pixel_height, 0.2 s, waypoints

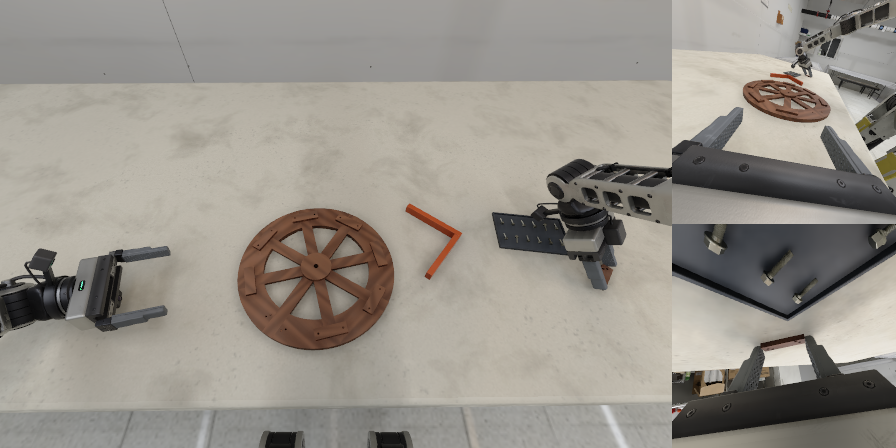R 524 529 282, 51 71 -48, 68 0 74, 57. L -308 482 241, 96 11 27, 27 0 -96, 109. Base. Head 0 53. Camera 547, 0 80 60, 100 0 0

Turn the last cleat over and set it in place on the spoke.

R605269029502498506489 L159279065 B500500500 E500500
